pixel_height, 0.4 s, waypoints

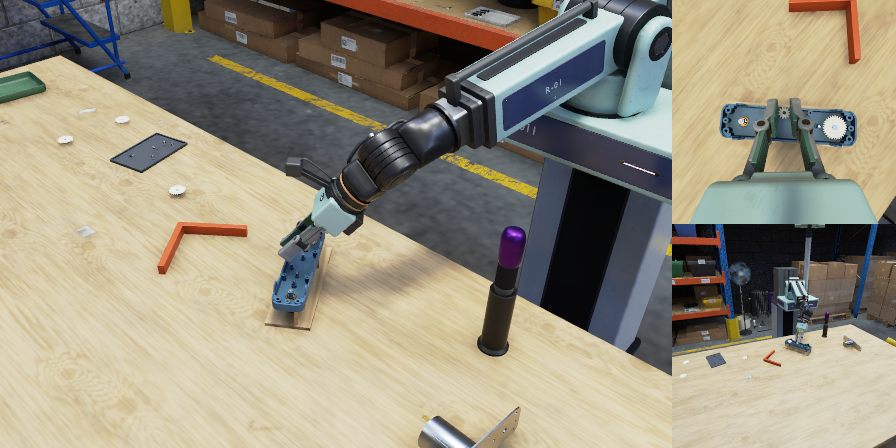R -73 668 870, -66 75 4, 7 0 100, 15. Base. Camera 753, 0 58 81, 100 0 0

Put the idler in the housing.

R290248080500500501495
